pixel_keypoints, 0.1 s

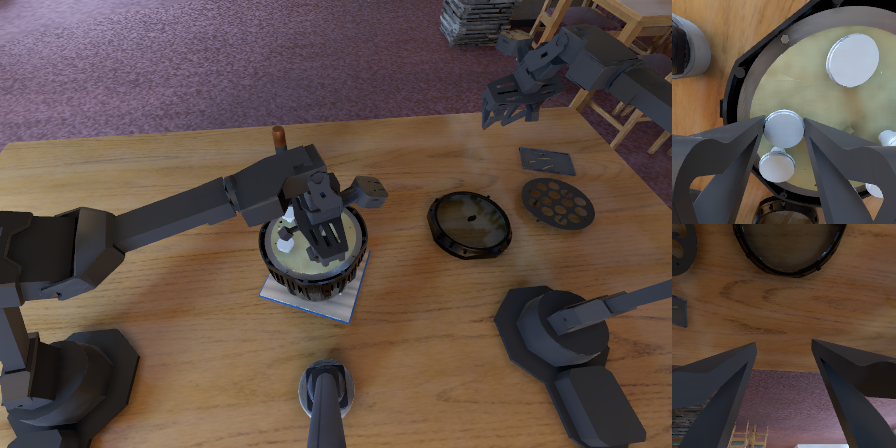R 340 -219 661, -10 29 95, -96 22 -16, 45. L -31 48 556, 0 59 81, -38 -75 55, 31. Head -6 54. Camera 659, 0 -59 -81

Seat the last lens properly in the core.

R696286500669343499644350501 L478472490478521490487552495
